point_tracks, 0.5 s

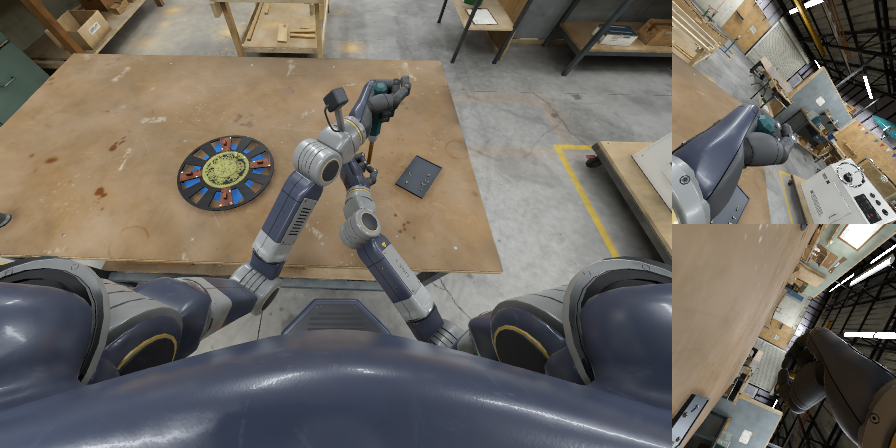R 93 -165 619, 64 -57 52, -76 -59 29, 0, tips 18 39 106, 19 55 107, 6 45 63, -10 43 56, -22 42 51. L 151 -253 439, 98 -16 6, 17 92 -35, 0, tips 34 -65 101, 21 -40 66, 6 -39 66, -10 -34 62, -22 -32 59. Base. Head 0 64. Camera 1350, 0 -44 -90
0: (341.5, 184.3, 0.557)
1: (371.5, 165.1, 0.616)
2: (365.7, 161.4, 0.621)
3: (0.018, 0.039, 0.106)
4: (0.019, 0.055, 0.107)
5: (0.006, 0.045, 0.063)
6: (-0.010, 0.043, 0.056)
7: (-0.022, 0.042, 0.051)
10: (351.8, 101.8, 0.432)
11: (413.3, 97.7, 0.436)
12: (410.3, 90.4, 0.443)
13: (0.034, -0.065, 0.101)
14: (0.021, -0.040, 0.066)
15: (0.006, -0.039, 0.066)
16: (-0.010, -0.034, 0.062)
17: (-0.022, -0.032, 0.059)
base: (0.000, 0.000, 0.000)
head: (0.001, 1.111)

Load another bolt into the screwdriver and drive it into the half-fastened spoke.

0: (341.5, 184.2, 0.556)
1: (372.4, 165.5, 0.614)
2: (364.9, 160.7, 0.622)
3: (0.018, 0.032, 0.106)
4: (0.018, 0.062, 0.107)
5: (0.006, 0.043, 0.074)
6: (-0.010, 0.040, 0.063)
7: (-0.022, 0.040, 0.056)
10: (351.8, 101.6, 0.432)
11: (413.2, 97.9, 0.436)
12: (410.2, 90.6, 0.443)
13: (0.034, -0.067, 0.101)
14: (0.021, -0.047, 0.056)
15: (0.005, -0.045, 0.055)
16: (-0.011, -0.045, 0.054)
17: (-0.022, -0.040, 0.050)
head: (-0.001, 1.110)
